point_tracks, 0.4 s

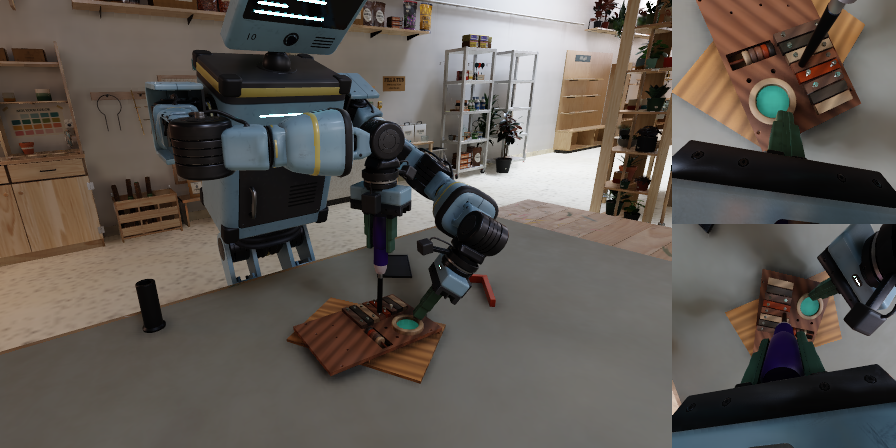R 90 40 764, 4 94 34, 81 16 -56, 34. L 176 185 791, -50 80 32, 12 -31 94, 0. Base. Camera 472, -3 -95 -31
0: (379.2, 185.0, 0.723)
1: (368.1, 240.1, 0.779)
2: (391.5, 245.3, 0.749)
10: (453.6, 267.4, 0.752)
11: (418.5, 308.5, 0.800)
12: (419.4, 313.5, 0.781)
base: (0.000, 0.000, 0.000)

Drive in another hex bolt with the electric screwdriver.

0: (379.2, 187.1, 0.725)
1: (371.0, 242.6, 0.777)
2: (388.3, 246.5, 0.754)
10: (452.9, 271.0, 0.755)
11: (418.2, 311.5, 0.805)
12: (419.1, 316.7, 0.786)
